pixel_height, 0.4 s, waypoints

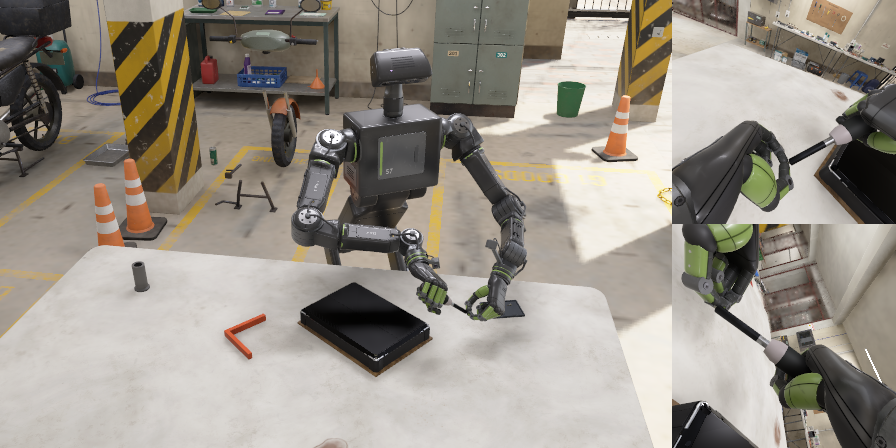R 230 1020 1397, -26 71 -66, 67 -36 -65, 0, tips 35 63 103, 20 37 69, 5 34 70, -9 31 64, -22 32 60. L 350 1075 1469, -79 61 -9, -21 -14 97, 0, tips 18 -39 106, 19 -51 108, 7 -45 63, -10 -43 56, -21 -42 51. Base. Camera 1147, 0 47 88, 100 1 0

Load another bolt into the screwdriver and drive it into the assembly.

R429316120500500500500t500502499i499508488m500512490r500511485l501509492 L466314074500500500501t503481486i504517487m500500500r500500500l500500500 B500500500
